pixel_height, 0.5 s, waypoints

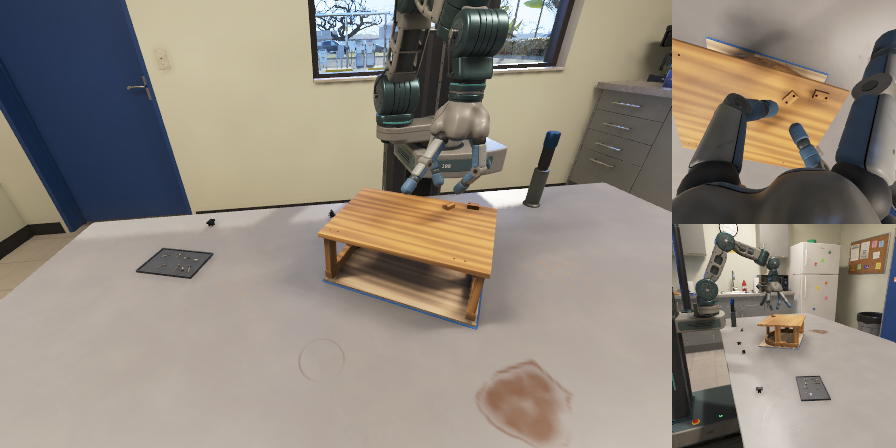R 225 252 586, -4 100 -2, 56 0 -83, 28, tips 0 -24 157, 124 0 139, 0 24 158, -124 0 138. Base. Camera 448, -2 51 86, 100 4 0

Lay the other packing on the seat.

R448181197502500496501t500498500i500500500m500500500r500500500
